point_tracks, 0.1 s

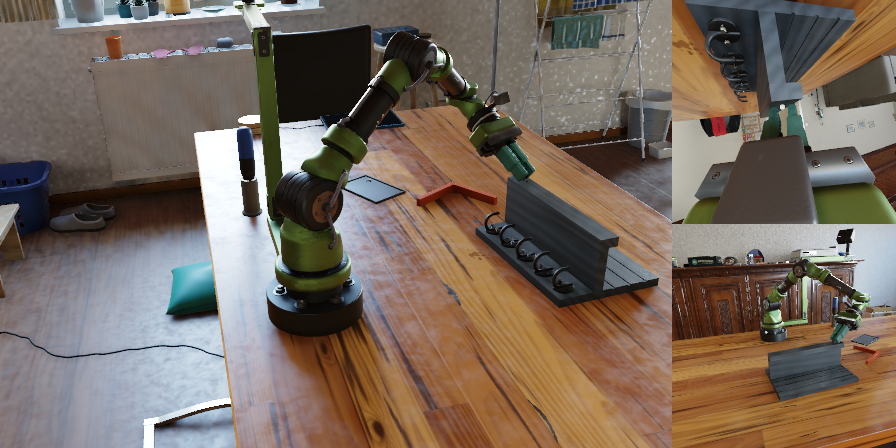R 383 -106 1438, 52 79 -33, 79 -30 54, 13. Camera 1447, -4 -90 -44
0: (487.8, 127.2, 1.478)
1: (517.2, 173.2, 1.430)
2: (527.7, 169.0, 1.447)

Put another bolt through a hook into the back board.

0: (487.9, 127.0, 1.477)
1: (519.2, 172.3, 1.432)
2: (525.9, 169.6, 1.444)
